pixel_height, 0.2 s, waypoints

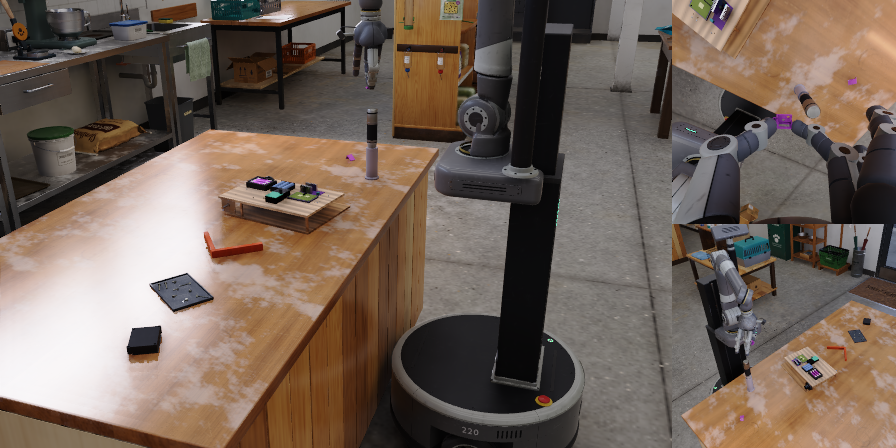R 98 411 2073, 0 100 1, -10 -1 99, 18, tips 0 -22 176, 30 111 167, 0 20 178, -30 111 167. Base. Camera 751, -1 39 92, 100 2 0

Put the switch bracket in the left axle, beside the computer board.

R362083338499513500486t500503499i500500500m500495499r500500500 B500500500
